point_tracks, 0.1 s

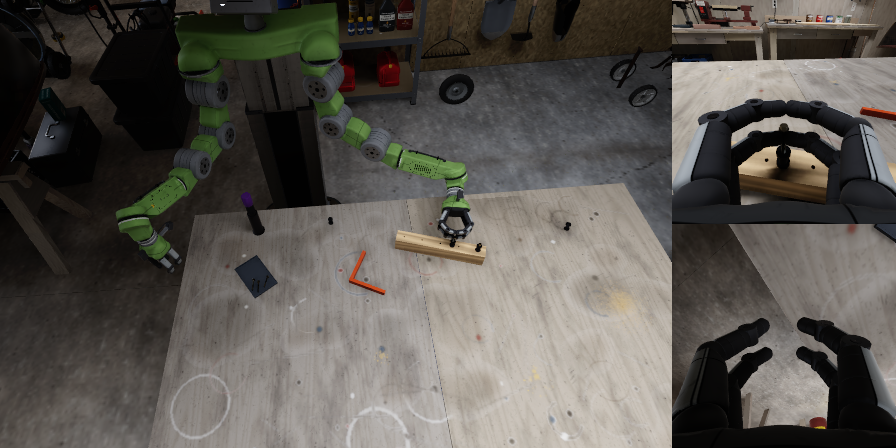R -565 133 1369, 6 58 81, 89 34 -31, 28, tips 18 -22 147, 18 22 147, -18 22 147, -18 -22 147. L 402 45 1368, -12 90 -43, -99 -7 13, 0, tips 18 8 130, 18 -5 130, -18 -7 131, -18 8 130. Base. Camera 1286, -7 -58 -81
0: (151.7, 243.3, 1.271)
1: (161.4, 259.9, 1.376)
2: (172.3, 265.3, 1.361)
3: (0.018, -0.022, 0.147)
4: (0.018, 0.022, 0.147)
5: (-0.018, 0.022, 0.147)
6: (-0.018, -0.022, 0.147)
10: (454.4, 205.1, 1.419)
11: (451.6, 236.2, 1.369)
12: (457.7, 236.7, 1.367)
13: (0.018, 0.008, 0.130)
14: (0.018, -0.005, 0.130)
15: (-0.018, -0.007, 0.131)
16: (-0.018, 0.008, 0.130)
base: (0.000, 0.000, 0.000)

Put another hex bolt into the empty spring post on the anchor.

0: (151.6, 243.3, 1.271)
1: (161.4, 259.9, 1.376)
2: (172.3, 265.3, 1.361)
3: (0.018, -0.022, 0.146)
10: (454.1, 206.1, 1.434)
11: (451.9, 235.3, 1.373)
12: (458.0, 235.8, 1.371)
13: (0.018, 0.006, 0.129)
14: (0.018, -0.001, 0.128)
15: (-0.018, -0.002, 0.128)
16: (-0.018, 0.002, 0.128)
